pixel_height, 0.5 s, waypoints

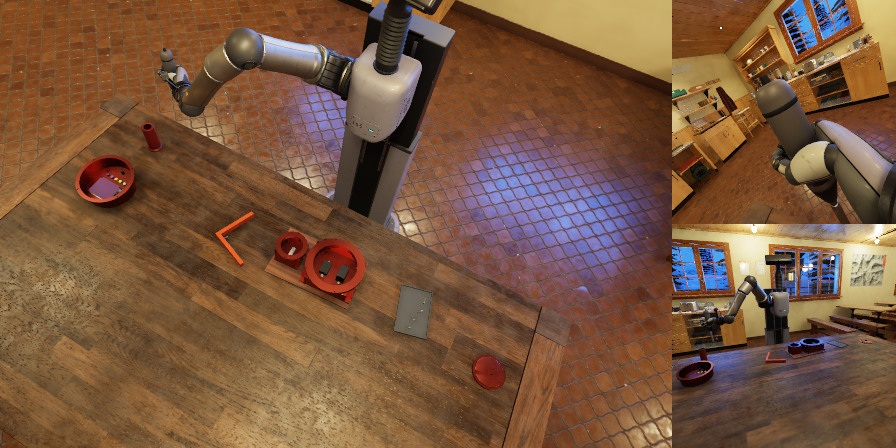R -445 922 1068, -90 23 36, 37 0 93, 0, tips 13 38 101, 17 46 103, 4 40 103, -10 41 100. Base. Camera 1168, 9 85 52, 100 -10 0

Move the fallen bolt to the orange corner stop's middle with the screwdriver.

R203070240500569500500t499501500i499494498m500501500r500500500 B500500500
